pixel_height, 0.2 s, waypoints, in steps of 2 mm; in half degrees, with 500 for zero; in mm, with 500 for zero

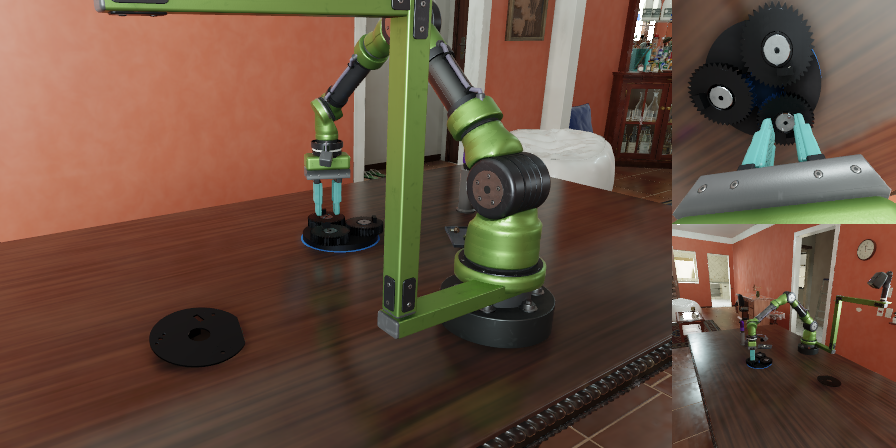R -21 361 1146, 0 100 0, -98 0 -18, 29. Camera 1175, 0 33 94, 100 0 0

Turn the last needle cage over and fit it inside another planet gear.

R338199417500500500505
